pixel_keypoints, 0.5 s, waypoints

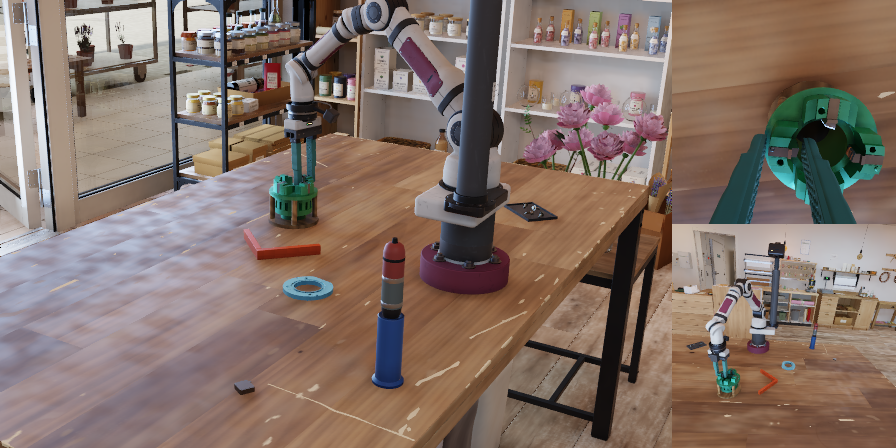R -71 -103 2013, 2 95 30, -68 23 -70, 31. Camera 665, 3 -94 -33

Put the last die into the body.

R466336495476412496460419495
